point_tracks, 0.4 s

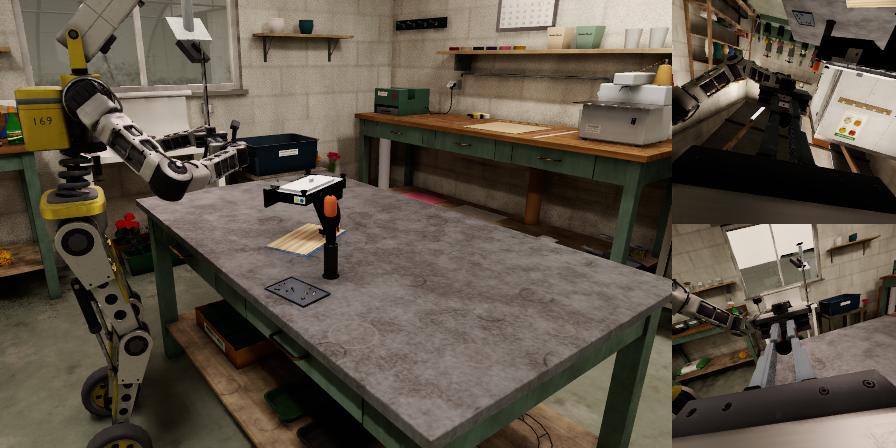R -385 -260 1631, -45 -29 85, 89 -14 43, 22. L -398 -270 1656, 45 29 -84, 89 -14 43, 14. Base. Camera 1336, 0 -95 -32
0: (228.5, 150.3, 1.529)
1: (212.6, 144.9, 1.622)
2: (225.1, 144.0, 1.640)
10: (208.3, 137.6, 1.757)
11: (221.6, 142.4, 1.663)
12: (211.6, 143.1, 1.648)
base: (0.000, 0.000, 0.000)

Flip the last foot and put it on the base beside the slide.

0: (228.5, 150.3, 1.529)
1: (214.1, 144.7, 1.624)
2: (223.6, 144.1, 1.637)
10: (208.3, 137.6, 1.757)
11: (223.8, 142.2, 1.666)
12: (209.3, 143.3, 1.645)
